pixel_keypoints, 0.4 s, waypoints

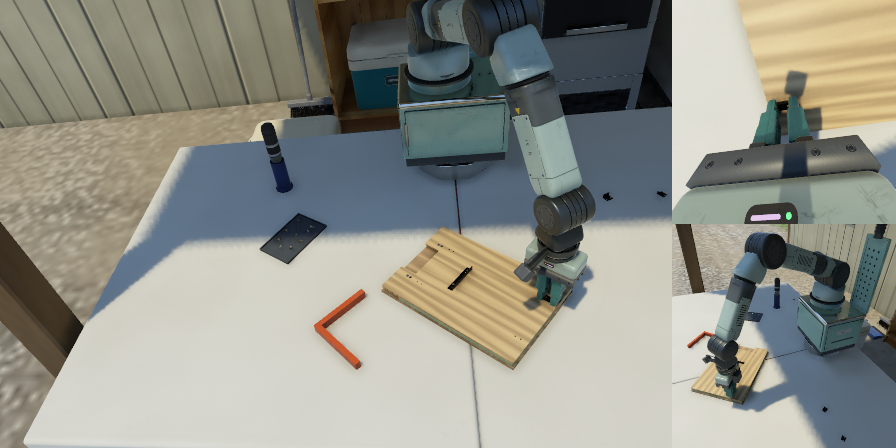R 414 137 1039, 16 73 67, -72 -38 58, 16. Camera 1654, -16 -73 -67

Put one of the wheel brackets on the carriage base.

R718541501724614497698595505
